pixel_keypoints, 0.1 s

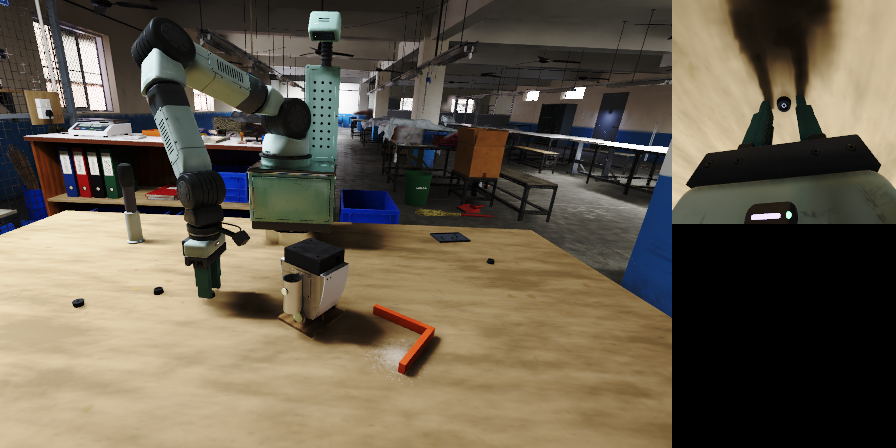R -283 142 760, -4 95 32, -10 31 -94, 34. Camera 413, 4 -95 -32

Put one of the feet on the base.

R370522503379588502368606503
